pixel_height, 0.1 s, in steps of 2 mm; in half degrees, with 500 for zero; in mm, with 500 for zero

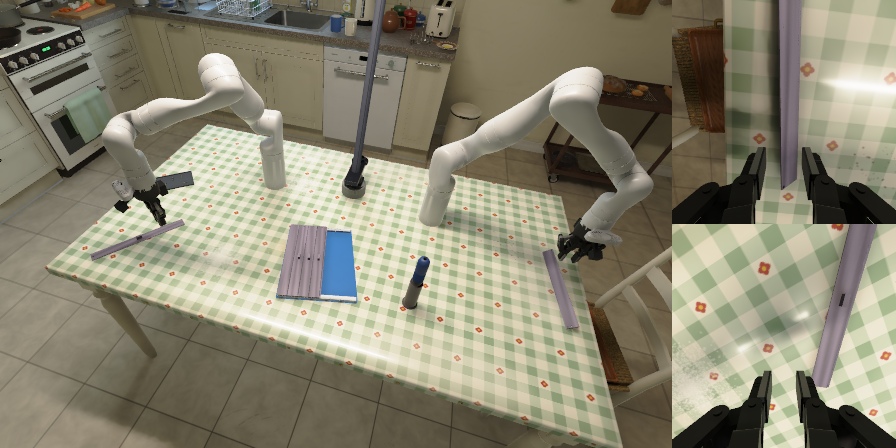R -551 818 818, 1 100 0, -70 0 71, 23. L 793 843 720, 0 100 0, -98 0 19, 34. Camera 1705, 3 71 70, 100 -4 0

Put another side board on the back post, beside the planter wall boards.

R142215443499508500500 L569254431
